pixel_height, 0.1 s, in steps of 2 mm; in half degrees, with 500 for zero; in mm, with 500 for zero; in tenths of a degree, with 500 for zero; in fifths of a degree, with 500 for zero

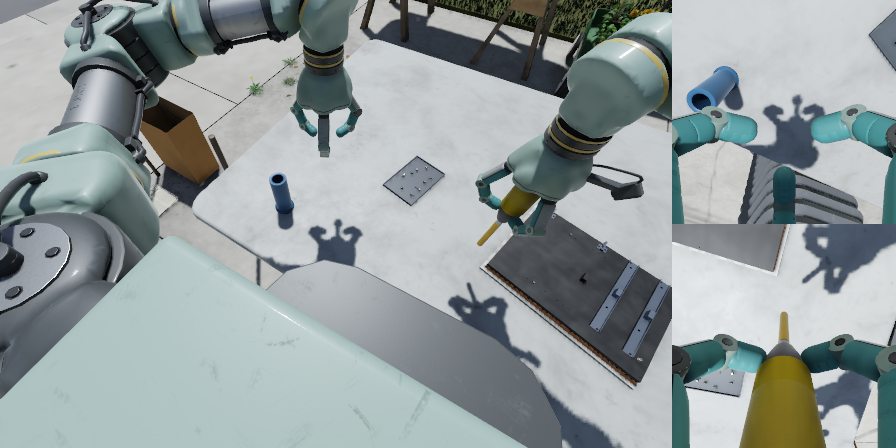R 281 401 265, 1 100 -1, -88 0 -48, 28, tips 0 -22 132, 19 11 132, -19 11 132. L -19 404 435, -1 100 -1, 88 1 47, 44, tips 0 30 133, 26 -15 133, -26 -15 133. Base. Head 30 59. Camera 1374, 0 86 52, 100 0 0

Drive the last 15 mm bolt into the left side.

R545230479500500500485t500519486i473484474m526486480 L347146471501552500499t500500501i500500500m500500500 B500500500 E499500
